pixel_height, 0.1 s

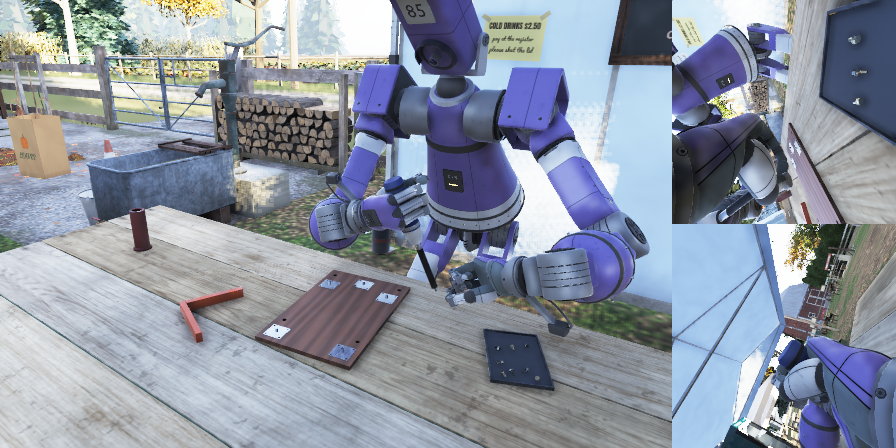R 166 210 752, 91 -42 3, 0 -8 -100, 0, tips 34 65 102, 20 38 68, 5 37 67, -9 34 61. L 193 418 735, -87 46 16, -22 -9 -97, 0, tips 18 -41 106, 19 -51 107, 7 -44 68, -10 -42 60. Base. Camera 498, 0 35 94, 100 0 0

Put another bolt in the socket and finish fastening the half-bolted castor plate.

R432183286500499503500t499503499i501507490m500507491r499510492 L443297080t500505501i499494501m500500502r500501505 B500500500
